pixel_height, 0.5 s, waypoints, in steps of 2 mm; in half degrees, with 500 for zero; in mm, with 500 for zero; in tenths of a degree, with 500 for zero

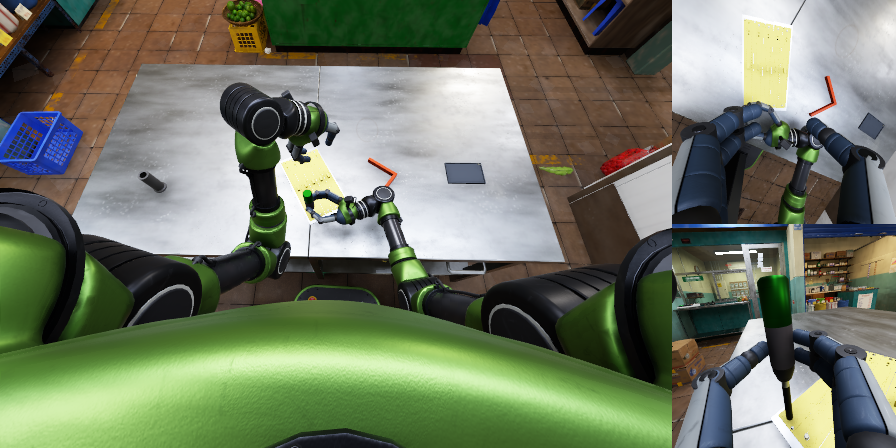R -78 690 339, -97 -8 22, 22 1 98, 23, tips 0 -24 145, 12 16 146, -12 17 146. L -49 480 389, 9 95 30, 88 -21 42, 49, tips 0 34 146, 12 -32 146, -12 -33 147. Base. Camera 1577, 0 93 36, 100 0 0

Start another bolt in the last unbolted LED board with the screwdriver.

R311202444500500500485t500520493i500484494m500484494 L311160532489491502499t500499499i500500500m500500500 B500500500
